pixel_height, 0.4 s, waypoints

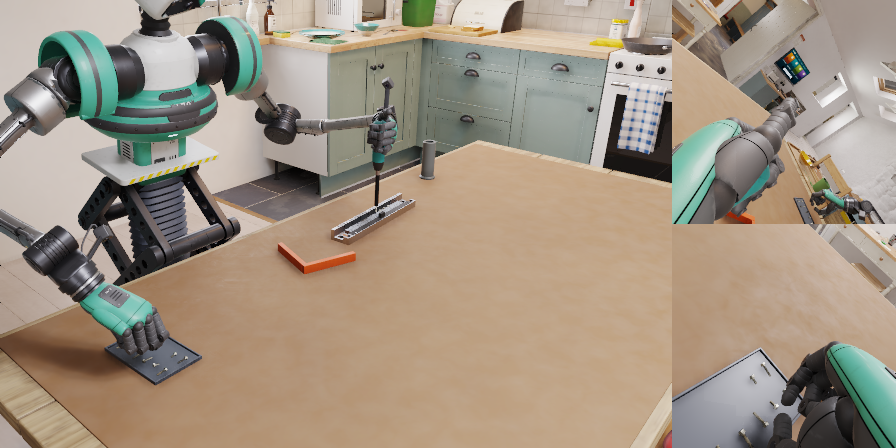R -316 625 879, 8 99 9, 96 -5 -28, 1, tips 17 35 106, 18 59 108, 6 44 74, -10 41 66, -21 39 60. L 64 409 1467, -76 -4 -65, -65 1 76, 0, tips 65 -96 79, 22 -47 83, 5 -45 82, -11 -39 79, -29 -52 79. Base. Camera 658, 0 41 91, 100 -1 0

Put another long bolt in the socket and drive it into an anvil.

R142355023499500500501t500500500i500500500m500500500r500500499l500500500 L360129249500500499500t500500500i500500497m500499496r500500496l500500500
